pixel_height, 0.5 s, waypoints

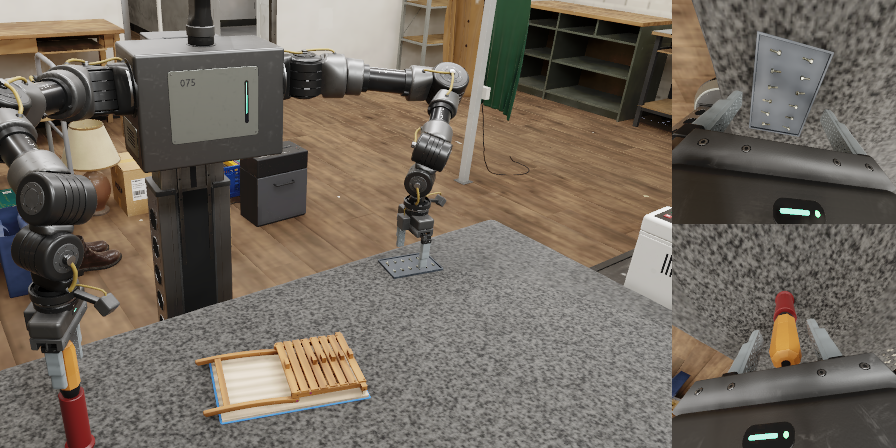R -394 661 785, -1 100 0, 4 0 -100, 62. L 239 786 1442, 0 100 0, 39 0 -92, 110. Base. Camera 829, 2 44 90, 100 -5 0

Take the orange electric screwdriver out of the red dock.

R066365168500500500438 L410251043500499500500 B500500500
